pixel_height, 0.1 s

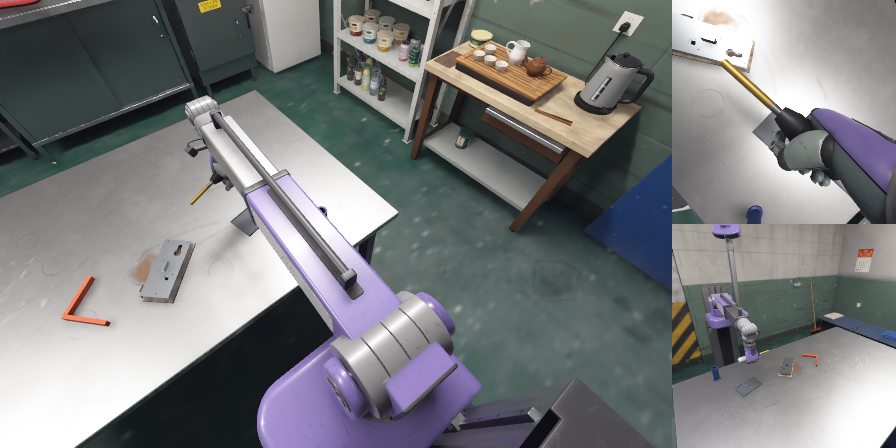R -290 705 628, 57 73 -38, -61 69 39, 0, tips 36 66 101, 19 31 73, 6 29 74, -8 26 69, -20 27 70. Base. Head -38 55. Camera 894, 0 82 57, 100 0 0

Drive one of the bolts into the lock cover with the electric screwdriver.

R251185160503506481500t498503498i501499486m500500500r500503485l502500477
